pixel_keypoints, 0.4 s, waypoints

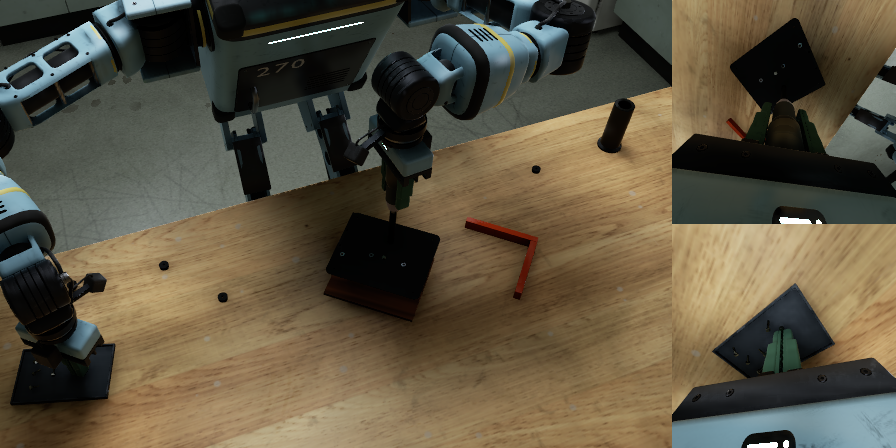R -408 226 1129, 0 64 77, 94 27 -22, 2. L 93 -50 1112, 0 65 76, -43 -69 58, 35. Camera 1022, -1 -64 -77

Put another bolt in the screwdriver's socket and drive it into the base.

R221651500238709500248714501 L564370502556447494561460512
